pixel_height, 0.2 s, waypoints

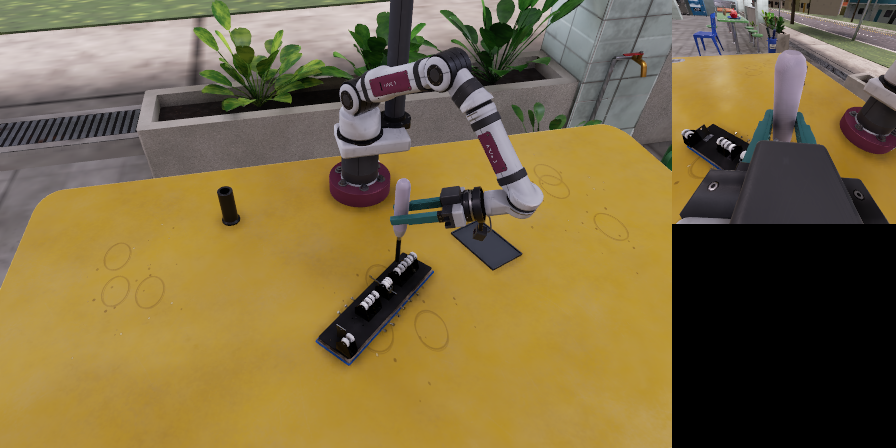R 114 672 754, -91 33 23, 25 1 97, 30. Camera 860, -2 68 73, 100 2 0

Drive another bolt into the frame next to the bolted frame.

R398218176500500499470
